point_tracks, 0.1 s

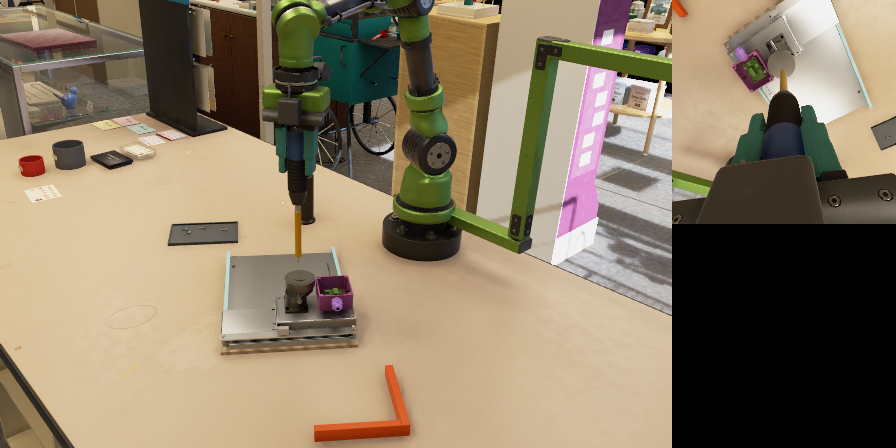R -61 -94 1044, -1 91 42, -97 -11 21, 32. Camera 658, 2 -90 -44
0: (295.5, 88.6, 0.993)
1: (312.1, 165.2, 1.039)
2: (280.7, 162.1, 1.049)

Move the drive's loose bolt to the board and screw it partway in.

0: (326.8, 89.8, 0.998)
1: (331.7, 164.9, 1.048)
2: (319.8, 163.4, 1.053)
